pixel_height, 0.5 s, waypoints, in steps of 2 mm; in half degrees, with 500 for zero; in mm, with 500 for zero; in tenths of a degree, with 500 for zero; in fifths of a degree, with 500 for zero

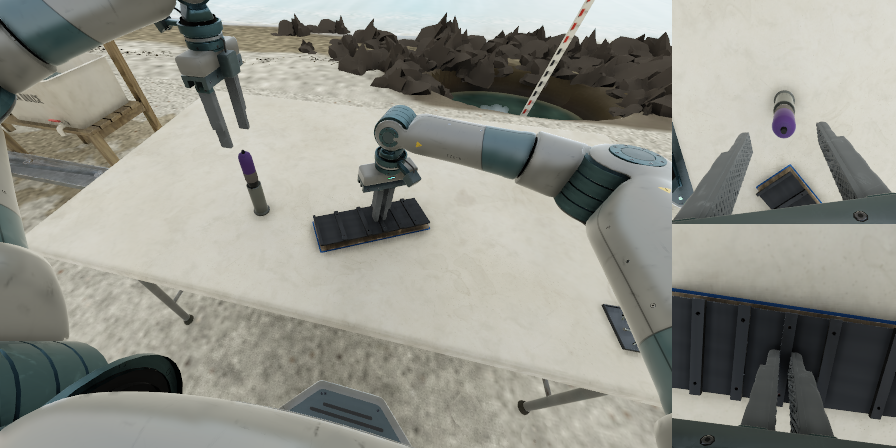R 120 530 475, 0 100 0, -97 0 -25, 11. L -227 313 530, 0 100 -1, 23 1 97, 70. Base. Head 14 50. Camera 1327, 0 77 64, 100 0 0

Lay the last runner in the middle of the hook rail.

R378214398500500500514 L234131507501500500500 B500500500 E499500
